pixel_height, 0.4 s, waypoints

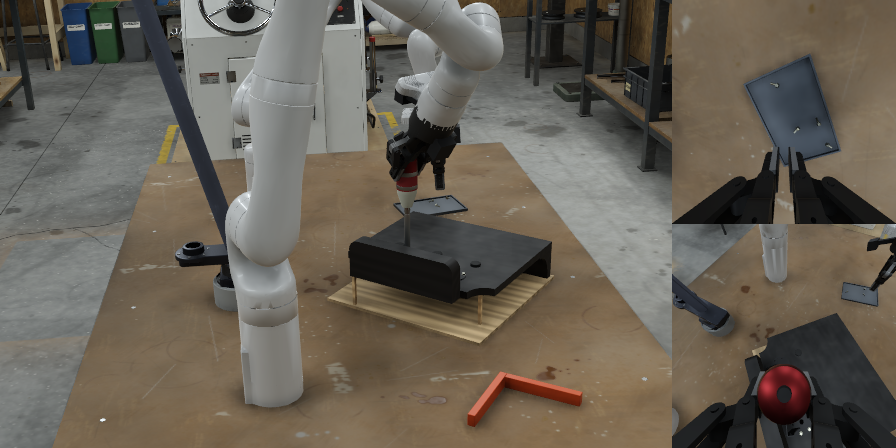R 104 540 1545, -31 82 48, 84 0 54, 37. L 206 735 2013, 6 99 -9, 10 8 99, 10. Camera 814, -2 38 92, 100 4 0

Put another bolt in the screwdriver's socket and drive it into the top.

R408165274500500500490 L440183060511553504500
